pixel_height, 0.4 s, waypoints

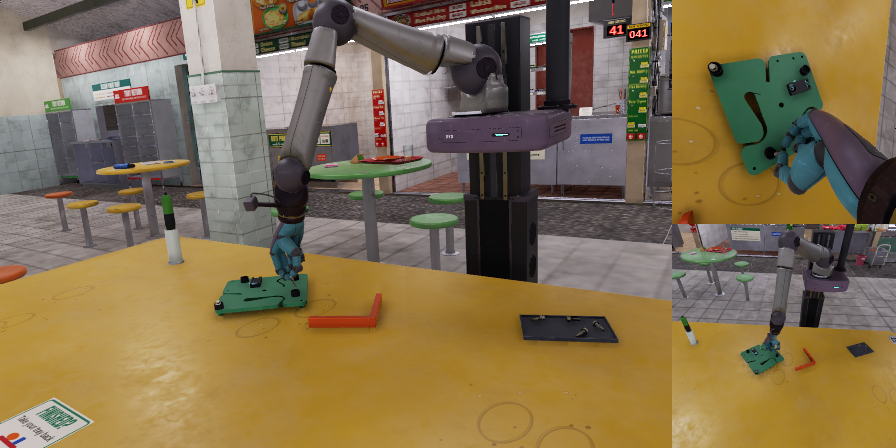R -127 373 1123, 27 90 -35, -55 44 71, 0, tips 17 35 106, 19 56 108, 7 44 71, -10 41 64, -21 40 58. Base. Camera 421, -2 22 98, 100 8 0

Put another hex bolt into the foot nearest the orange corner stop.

R293280046503499498501t500501499i500498499m500500500r500500500l500500500 B500500500
